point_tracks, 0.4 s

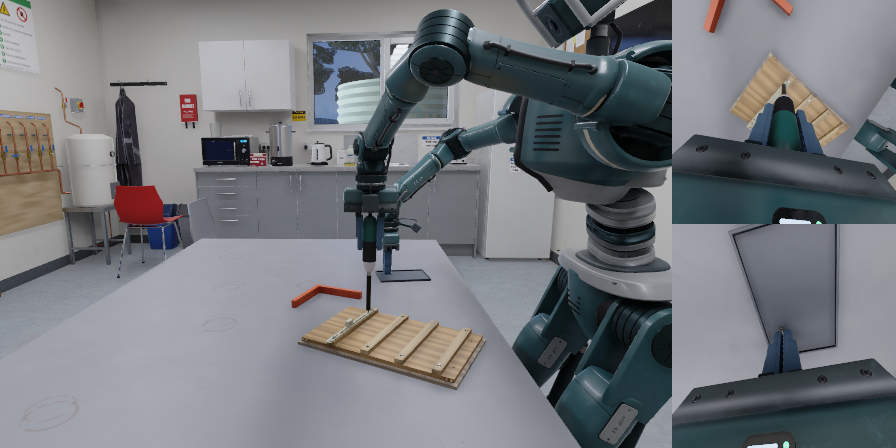R 154 139 1317, 0 98 19, 10 19 -98, 2. L 73 44 948, 0 98 19, 100 2 -7, 30. Base. Camera 404, -1 -98 -19
0: (386.8, 230.0, 1.294)
1: (385.3, 267.8, 1.328)
2: (386.8, 269.9, 1.306)
10: (369.6, 188.2, 0.925)
11: (380.2, 243.4, 0.946)
12: (357.0, 242.9, 0.950)
base: (0.000, 0.000, 0.000)

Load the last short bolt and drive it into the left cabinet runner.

0: (386.6, 230.0, 1.295)
1: (385.3, 267.9, 1.327)
2: (386.7, 269.9, 1.307)
10: (368.2, 190.2, 0.927)
11: (372.4, 245.0, 0.950)
12: (363.2, 244.9, 0.951)
